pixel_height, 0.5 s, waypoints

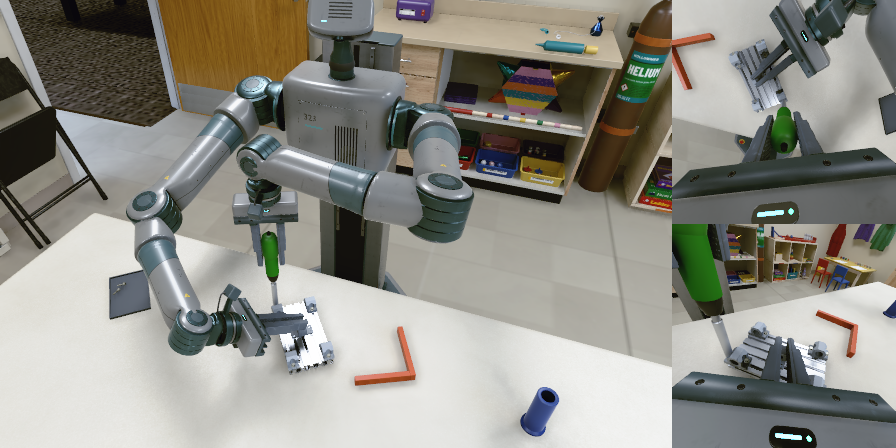R -78 828 675, 75 46 47, 53 0 -85, 10. L -140 701 748, -1 100 0, -100 -1 -9, 36. Base. Camera 889, 0 63 78, 100 -1 0

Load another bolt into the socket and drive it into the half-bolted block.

R298322056500500501501 L271259183500500500490 B500500500
